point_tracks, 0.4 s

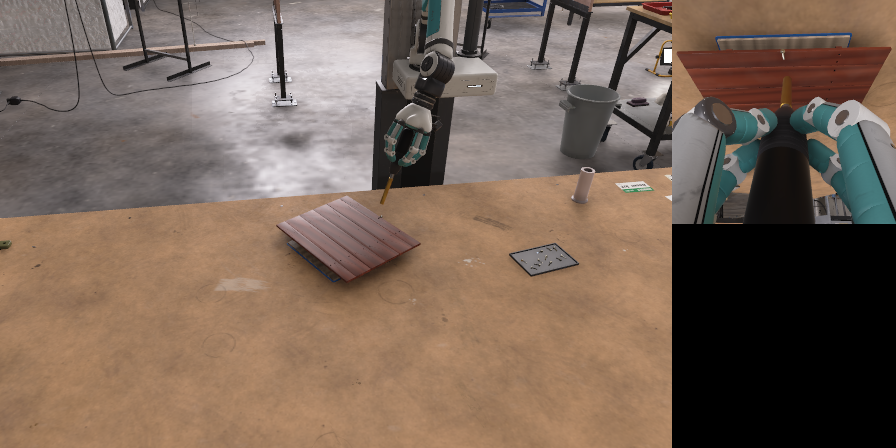R 169 -178 1439, -37 90 24, -21 17 -96, 27, tips 0 -22 146, 21 -7 147, 12 17 146, -12 17 146, -20 -7 146. Base. Camera 864, 0 -83 -56
0: (415.7, 115.6, 1.410)
1: (398.3, 157.0, 1.461)
2: (396.6, 157.8, 1.416)
3: (0.000, -0.022, 0.146)
4: (0.021, -0.007, 0.147)
5: (0.012, 0.017, 0.146)
6: (-0.012, 0.017, 0.146)
7: (-0.020, -0.007, 0.146)
base: (0.000, 0.000, 0.000)

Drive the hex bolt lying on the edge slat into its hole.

0: (425.5, 120.0, 1.442)
1: (401.0, 157.7, 1.472)
2: (406.9, 160.6, 1.445)
3: (0.000, 0.002, 0.131)
4: (-0.013, 0.005, 0.121)
5: (-0.004, -0.014, 0.121)
6: (0.006, -0.008, 0.125)
7: (0.011, 0.001, 0.124)
